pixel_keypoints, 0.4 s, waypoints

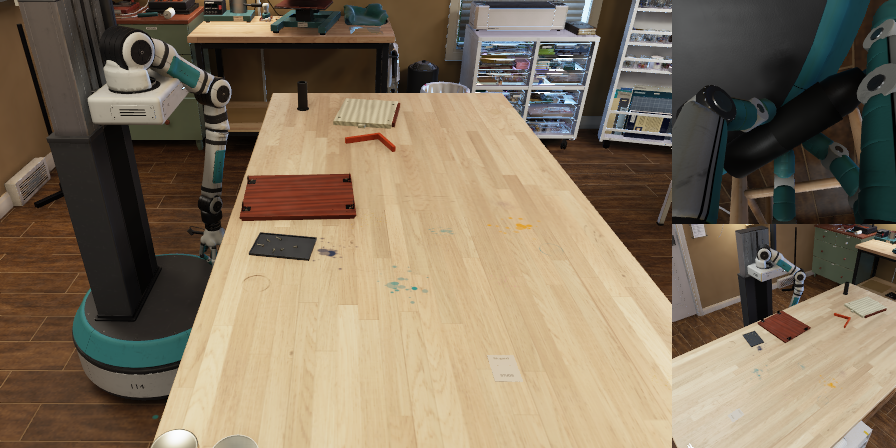R -461 141 2142, 0 86 51, 92 -20 33, 31, tips 0 -24 145, 95 -31 143, 14 19 145, -14 19 144, -90 -29 145. Base. Camera 1505, 0 -86 -52

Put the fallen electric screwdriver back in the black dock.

R378508496376549497386545495t500522488i504499497m494483491r506486493l500500500 B500500500
